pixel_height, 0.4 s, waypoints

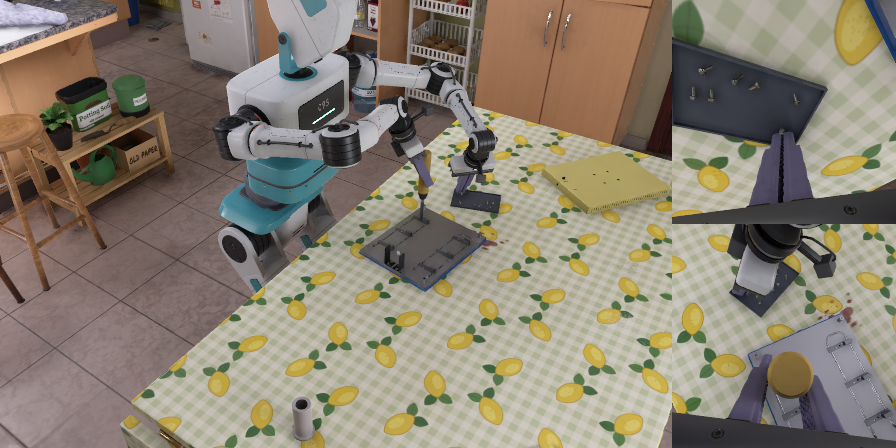R 241 991 1503, 41 91 10, 24 0 -97, 31. L 379 1134 1657, -8 90 42, -98 0 -19, 2. Base. Camera 1153, -1 61 79, 100 2 0

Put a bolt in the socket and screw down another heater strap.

R425180153500500500469 L460188017500500500498 B500500500
